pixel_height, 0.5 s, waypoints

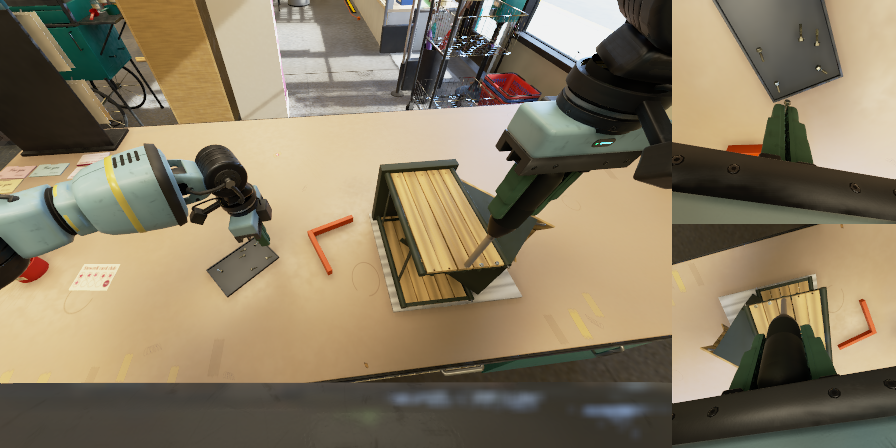R 221 236 213, -1 100 1, -99 -1 -12, 36. L -168 501 345, 14 99 0, -12 2 99, 2. Base. Head 0 52. Camera 569, 0 79 62, 100 0 0

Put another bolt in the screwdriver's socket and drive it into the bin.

R514207329499500500490 L277234089521574468498 B500500500
